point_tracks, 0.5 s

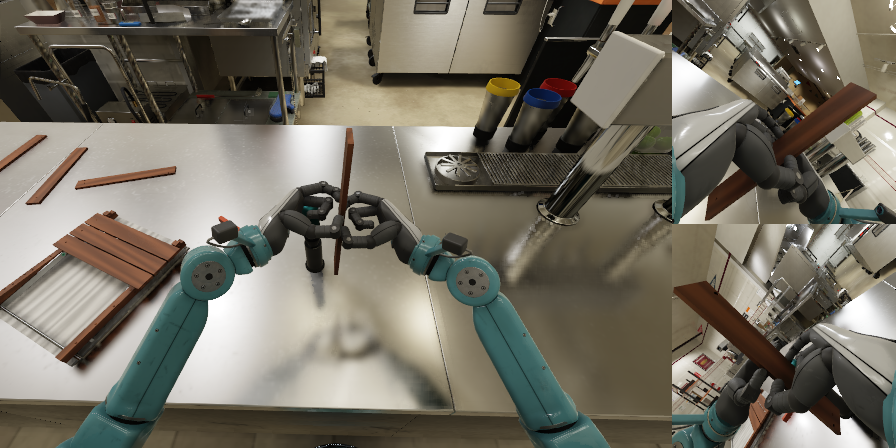R 1 -7 469, -100 0 0, 0 -74 67, 21, tips 17 22 107, 17 72 108, 6 45 63. L 15 -24 452, 100 -1 -2, 0 74 -67, 20, tips 17 -22 107, 17 -69 108, 6 -45 63. Base. Head 0 48. Camera 592, 0 -67 -74
0: (408.4, 218.4, 0.469)
1: (335.7, 228.2, 0.455)
2: (335.6, 209.8, 0.483)
3: (0.017, 0.022, 0.107)
4: (0.017, 0.072, 0.108)
5: (0.006, 0.045, 0.063)
10: (269.3, 208.8, 0.454)
11: (344.9, 216.8, 0.438)
12: (344.3, 199.0, 0.465)
13: (0.017, -0.022, 0.107)
14: (0.017, -0.069, 0.108)
15: (0.006, -0.045, 0.063)
base: (0.000, 0.000, 0.000)
head: (-0.001, 0.839)

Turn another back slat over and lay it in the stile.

0: (408.3, 218.4, 0.469)
1: (335.7, 230.2, 0.452)
2: (335.5, 207.9, 0.486)
3: (0.016, 0.015, 0.107)
4: (0.016, 0.078, 0.108)
5: (0.006, 0.043, 0.070)
10: (269.3, 208.8, 0.453)
11: (344.8, 213.4, 0.443)
12: (344.4, 202.2, 0.460)
13: (0.017, -0.031, 0.104)
14: (0.019, -0.058, 0.104)
